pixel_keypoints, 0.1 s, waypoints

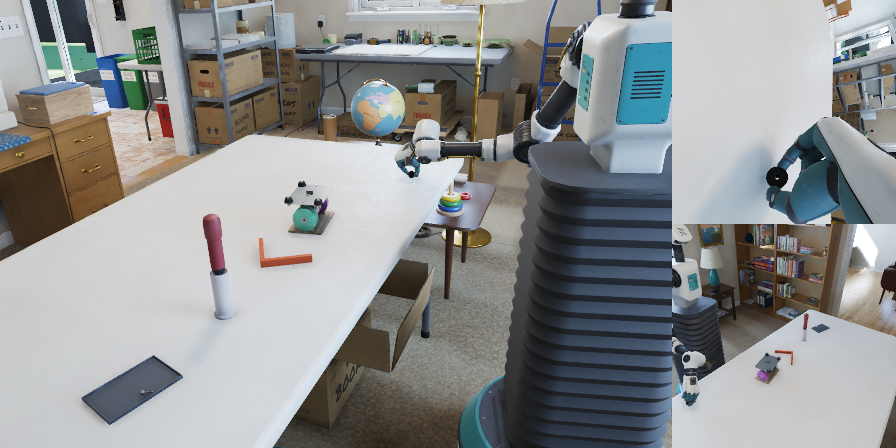R 260 -177 1887, 34 60 72, -78 -24 58, 11, tips 15 28 124, 15 63 125, 7 45 63, -10 43 56, -22 42 51. Base. Camera 682, -4 -90 -43

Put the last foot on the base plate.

R563391497576423501571422498t501509497i502489497m500500500r500500500l501500500 B500500500
